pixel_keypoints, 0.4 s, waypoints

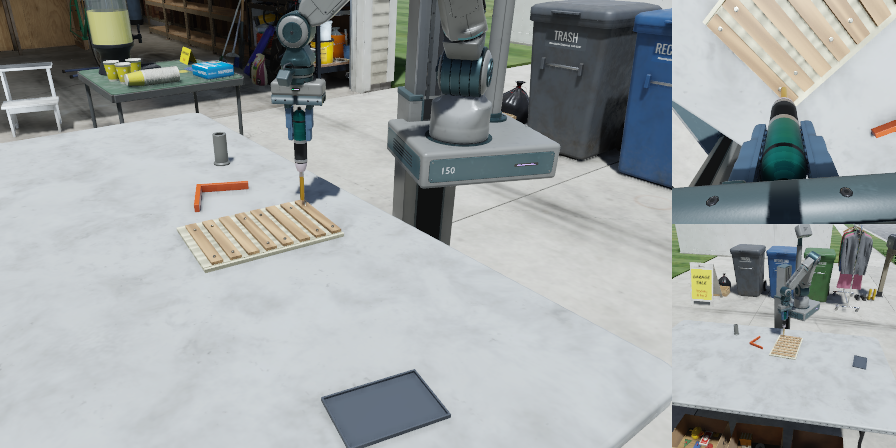R -80 -200 1229, 0 89 46, -99 -7 15, 29. Base. Camera 556, 0 -90 -44

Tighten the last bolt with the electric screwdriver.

R465288502471368504462368500 B500500500
